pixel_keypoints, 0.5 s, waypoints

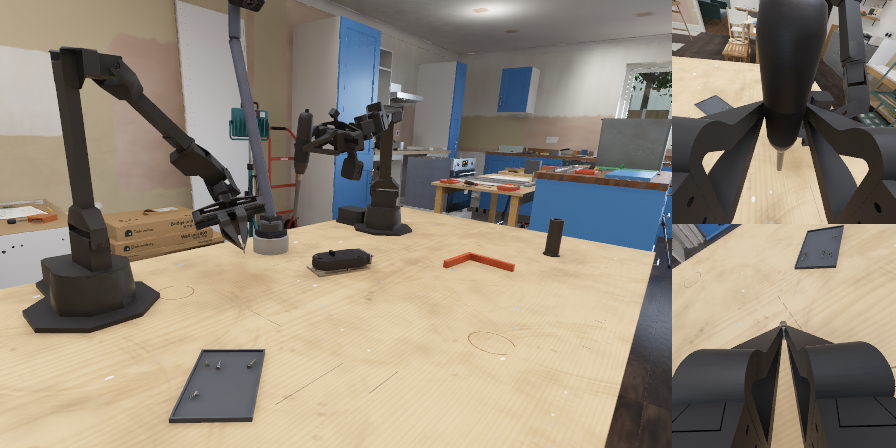R -190 42 786, 41 75 -52, -90 26 -34, 2. L -68 -160 816, -79 38 -49, -60 -31 73, 32. Camera 337, 4 -97 -23

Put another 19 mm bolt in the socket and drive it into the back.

R396457596428499613422501609 L511363500461383495473387505
